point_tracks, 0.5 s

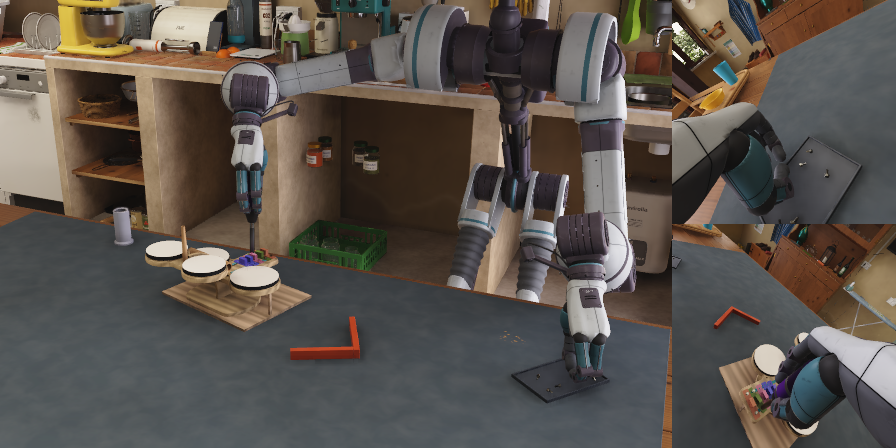R -182 -48 1740, 1 93 36, -10 36 -93, 24, tips 23 35 153, 33 78 154, 9 82 153. L 424 268 1393, -4 94 34, -4 -34 94, 0, tips 24 -45 133, 27 -72 135, 8 -54 93. Base. Camera 1547, 0 -93 -37
0: (249.9, 149.3, 1.697)
1: (254.8, 198.2, 1.761)
2: (250.8, 204.9, 1.720)
3: (0.023, 0.035, 0.153)
4: (0.033, 0.078, 0.154)
5: (0.009, 0.082, 0.153)
10: (583.4, 313.1, 1.353)
11: (571.8, 371.1, 1.403)
12: (575.4, 376.9, 1.384)
13: (0.024, -0.045, 0.133)
14: (0.027, -0.072, 0.135)
15: (0.008, -0.054, 0.093)
base: (0.000, 0.000, 0.000)

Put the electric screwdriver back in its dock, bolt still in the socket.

0: (248.6, 149.4, 1.695)
1: (253.0, 199.4, 1.753)
2: (250.4, 203.9, 1.726)
3: (0.024, 0.063, 0.144)
4: (0.032, 0.072, 0.152)
5: (0.008, 0.066, 0.148)
10: (583.4, 313.0, 1.353)
11: (571.8, 371.0, 1.403)
12: (575.4, 376.9, 1.384)
14: (0.027, -0.071, 0.135)
15: (0.009, -0.055, 0.093)
